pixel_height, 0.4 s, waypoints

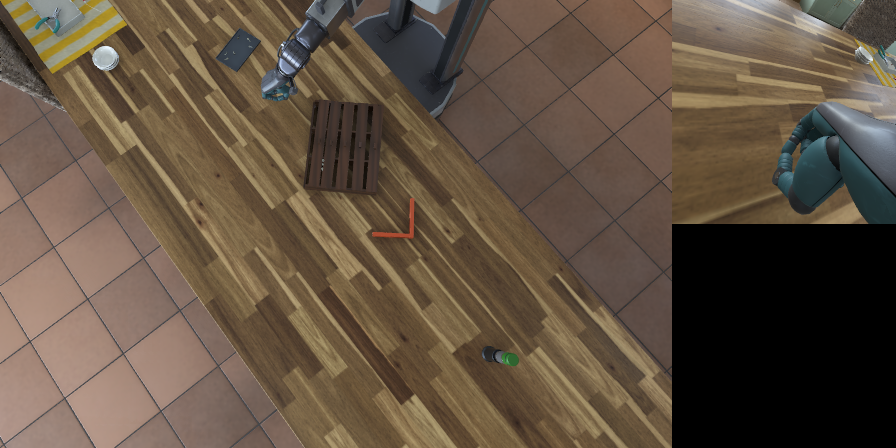R -213 1366 714, 17 98 -9, -98 17 3, 0, tips 17 43 102, 20 54 103, 7 33 77, -8 30 69, -17 31 62. Base. Camera 1434, -2 98 21, 100 2 0

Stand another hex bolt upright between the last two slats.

R293121075502502500500t500501499i500499500m500500500r500500499l501500501
